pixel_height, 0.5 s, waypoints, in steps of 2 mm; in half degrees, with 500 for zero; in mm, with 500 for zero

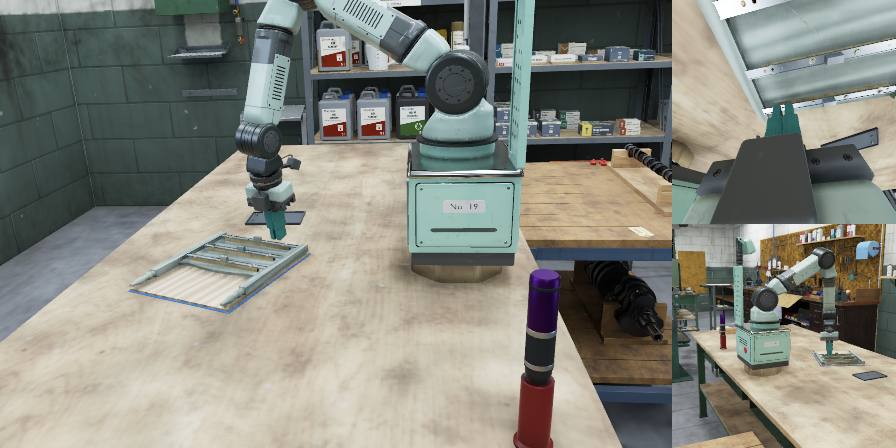R -151 463 1277, 9 98 17, -88 0 47, 4. Camera 1284, -2 33 94, 100 5 0

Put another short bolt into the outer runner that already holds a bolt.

R278236406504499498496
